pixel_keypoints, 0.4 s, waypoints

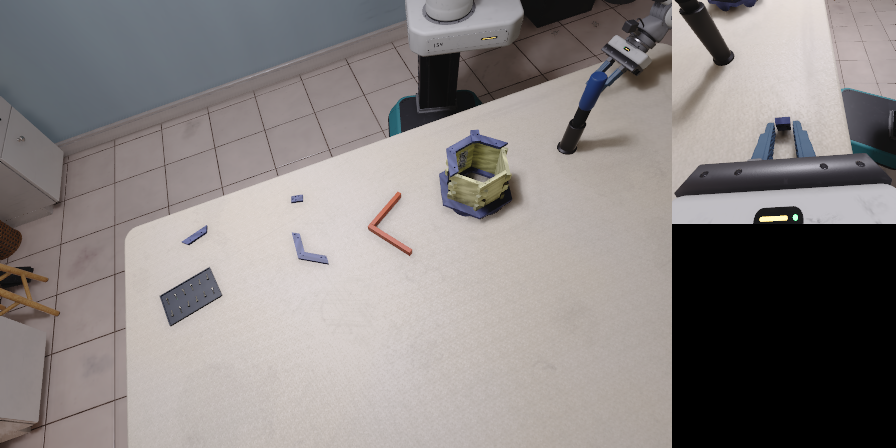R 734 -391 1162, -51 66 55, -39 -75 53, 25. Base. Camera 937, -17 -50 -85

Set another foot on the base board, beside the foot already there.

R795236500763301498750285502
